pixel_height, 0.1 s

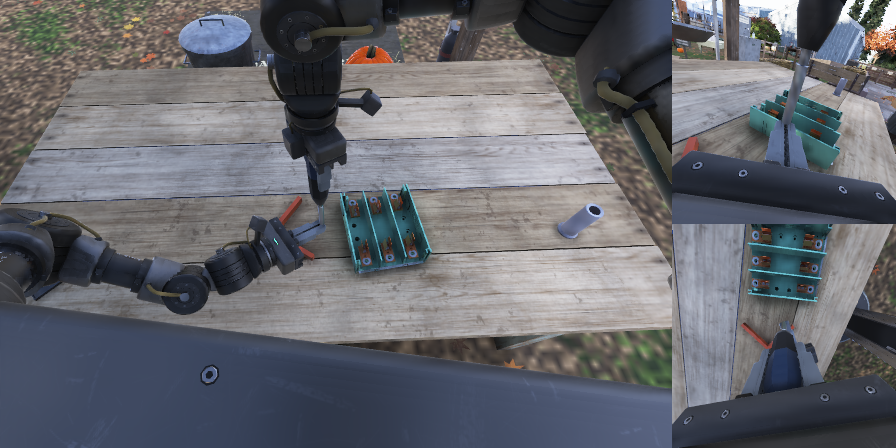R -31 420 339, 0 100 0, 49 0 -87, 33. L -39 594 333, 81 18 56, 57 0 -82, 3. Base. Head 7 60. Camera 692, 0 87 50, 100 0 0

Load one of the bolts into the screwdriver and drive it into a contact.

R317174273500500500467 L318226098500500500511 B500500500
